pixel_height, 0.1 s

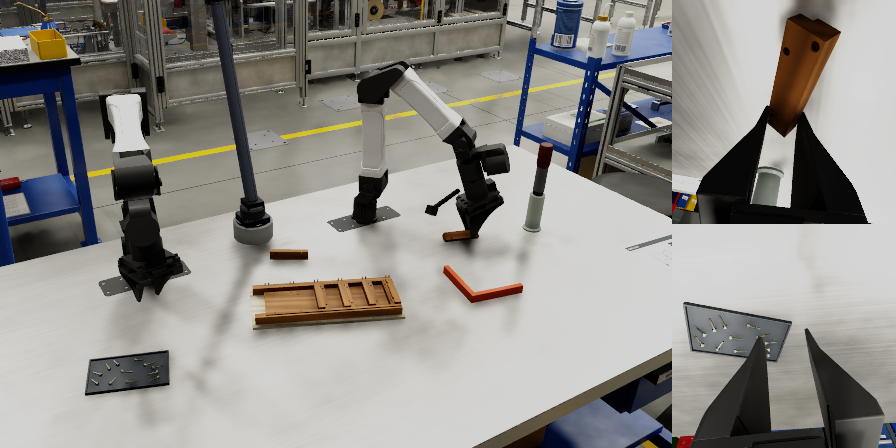R -348 765 1118, 12 98 -14, 78 0 63, 36. L 367 854 1556, 35 94 1, -26 8 96, 26. Camera 873, 1 48 88, 100 -2 0

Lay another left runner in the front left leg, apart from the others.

R153296103495497498504 L469229022500500501490
